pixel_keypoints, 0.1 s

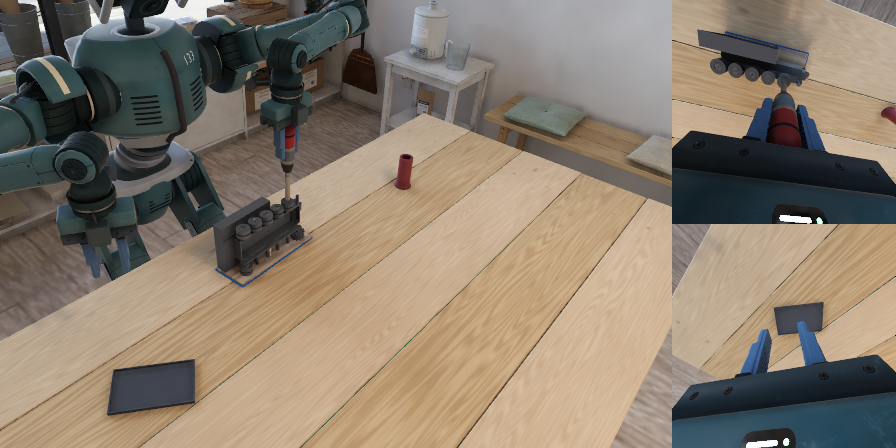R -378 71 918, -4 80 59, 95 -15 28, 36. L -107 -162 1188, -6 79 61, 63 -44 64, 31. Base. Camera 850, 4 -80 -60

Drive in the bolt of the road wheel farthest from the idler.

R260474500 L450312501453387493447391510 B500500500
